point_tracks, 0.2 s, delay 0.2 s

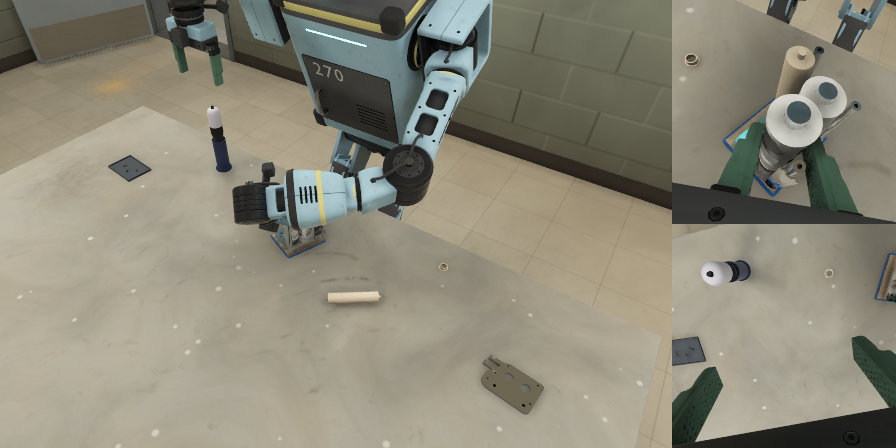R -320 -357 1119, 0 74 68, 81 39 -43, 110. L -113 -22 1121, 25 7 97, 93 25 -26, 34. Base. Camera 853, 0 -74 -67
0: (188.8, 20.0, 1.038)
1: (180.9, 65.3, 1.147)
2: (218.9, 79.3, 1.091)
10: (267.8, 208.5, 1.005)
11: (297.9, 216.3, 1.114)
12: (277.0, 210.7, 1.128)
base: (0.000, 0.000, 0.000)

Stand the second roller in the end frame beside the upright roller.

0: (188.9, 20.0, 1.038)
1: (181.0, 65.2, 1.147)
2: (219.0, 79.3, 1.091)
10: (268.3, 211.8, 1.012)
11: (296.6, 218.6, 1.121)
12: (279.7, 214.1, 1.133)
